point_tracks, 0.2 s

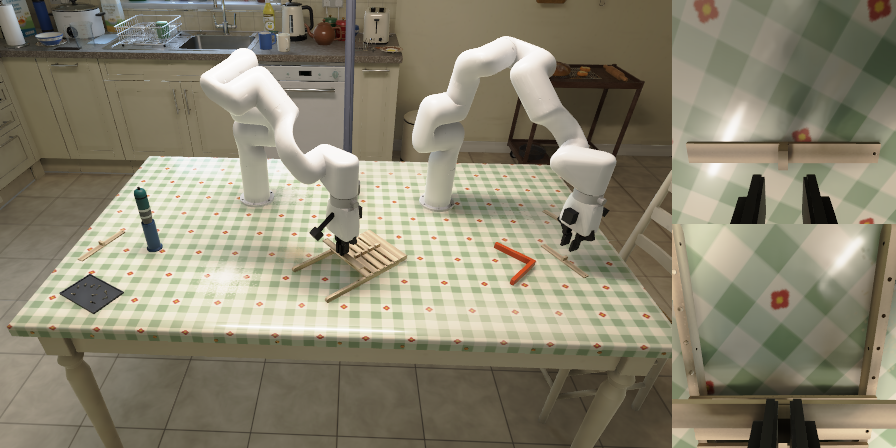R 19 62 1325, -1 83 56, -62 -45 64, 7. L 700 50 1371, -1 82 57, 42 52 -75, 23. Camera 891, 1 -82 -57
0: (342.5, 209.6, 1.257)
1: (344.6, 246.9, 1.316)
2: (338.8, 242.5, 1.333)
10: (582.5, 205.7, 1.303)
11: (575.9, 243.8, 1.354)
12: (564.2, 235.9, 1.387)

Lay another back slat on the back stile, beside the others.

0: (342.5, 209.9, 1.257)
1: (343.9, 246.7, 1.319)
2: (339.5, 243.3, 1.332)
